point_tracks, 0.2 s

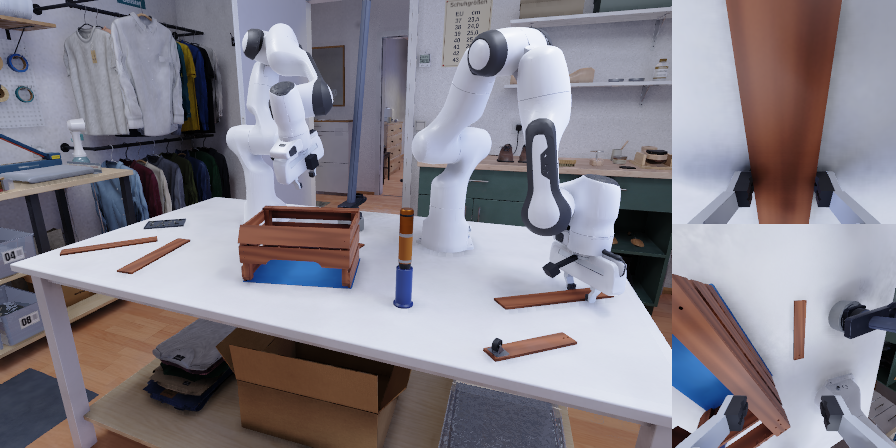R -94 -138 1228, 18 81 56, 51 -56 65, 61. L 605 166 991, 1 96 29, -19 -29 94, 49. Camera 468, -1 -96 -29
0: (295.2, 141.8, 1.161)
1: (296.7, 184.6, 1.202)
2: (311.7, 171.7, 1.255)
10: (587.9, 244.5, 0.955)
11: (569.2, 284.1, 1.023)
12: (590.5, 296.5, 0.958)

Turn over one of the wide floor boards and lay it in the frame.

10: (587.9, 244.1, 0.955)
11: (570.8, 284.7, 1.018)
12: (588.9, 295.1, 0.963)
